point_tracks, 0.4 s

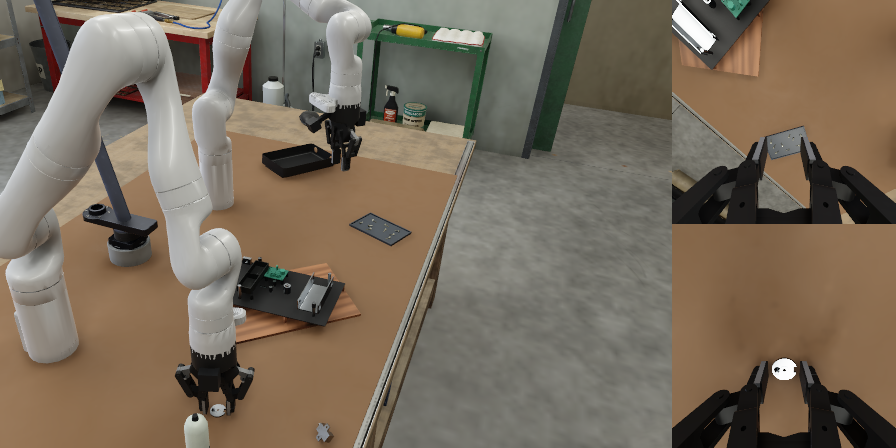R -212 317 1020, -6 86 51, 100 6 2, 36. L 12 -161 1404, -5 86 51, -51 -46 72, 38. Camera 829, 6 -86 -51
0: (212.8, 350.6, 0.959)
1: (200.6, 400.1, 1.020)
2: (231.8, 401.6, 1.021)
10: (343.0, 110.2, 1.342)
11: (334.0, 152.7, 1.425)
12: (346.2, 161.7, 1.383)

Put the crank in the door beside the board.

0: (212.7, 350.6, 0.959)
1: (210.6, 400.6, 1.020)
2: (221.9, 401.2, 1.021)
10: (343.0, 110.2, 1.342)
11: (334.0, 152.7, 1.425)
12: (346.3, 161.7, 1.383)
